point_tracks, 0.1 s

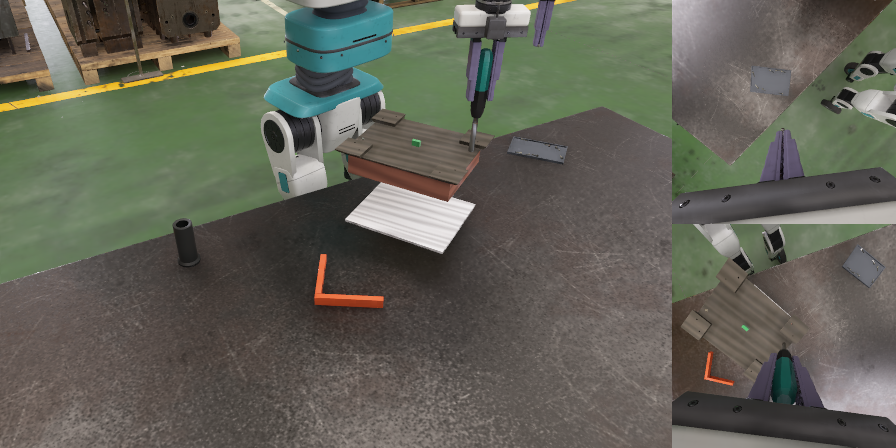R 285 -259 1168, 0 81 59, 100 -2 3, 27. L 540 -488 1573, 1 80 60, -99 -9 13, 2. Base. Camera 802, 0 -81 -59
0: (488.0, 31.8, 1.097)
1: (467.1, 92.5, 1.168)
2: (490.6, 92.2, 1.169)
10: (547.1, -6.6, 1.500)
11: (533.5, 39.7, 1.574)
12: (541.8, 40.1, 1.571)
base: (0.000, 0.000, 0.000)

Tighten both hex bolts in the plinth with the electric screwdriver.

0: (487.4, 31.9, 1.098)
1: (468.8, 91.6, 1.172)
2: (487.9, 93.1, 1.166)
10: (547.3, -6.6, 1.500)
11: (533.9, 39.7, 1.574)
12: (541.7, 40.1, 1.571)
